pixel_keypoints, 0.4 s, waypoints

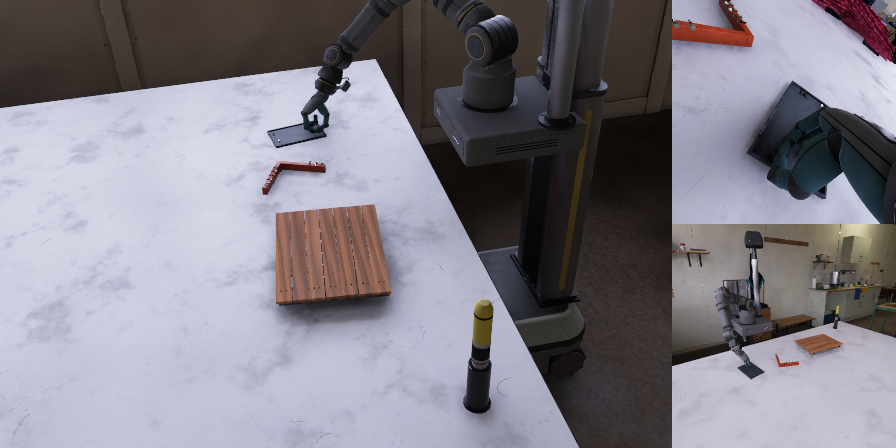R -50 -260 2112, 23 88 42, -95 29 -10, 0, tips 15 32 90, 17 43 92, 6 36 55. Base. Camera 1802, -6 -80 -59

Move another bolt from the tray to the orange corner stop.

R470292493486350494476354493t500504499i500495497m500501498 B500500500
